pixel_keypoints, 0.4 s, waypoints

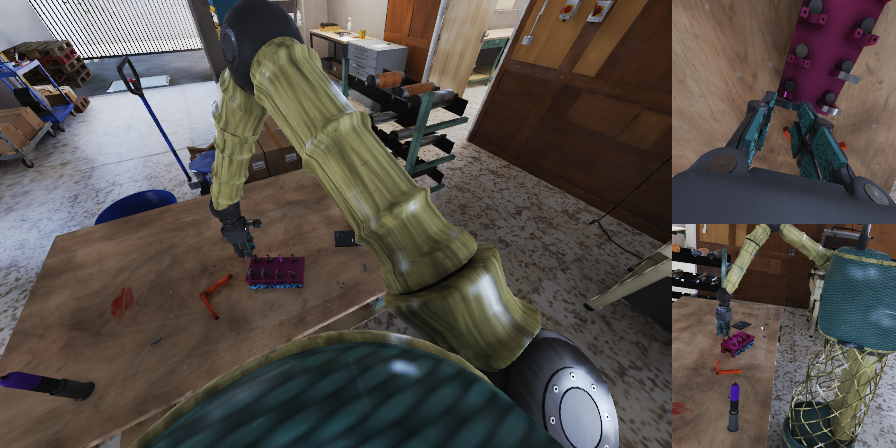R -345 99 865, 0 68 73, 2 73 -68, 30. Base. Head -27 47. Camera 1606, 0 -68 -73

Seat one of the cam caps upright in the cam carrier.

R401509509412533504410545513
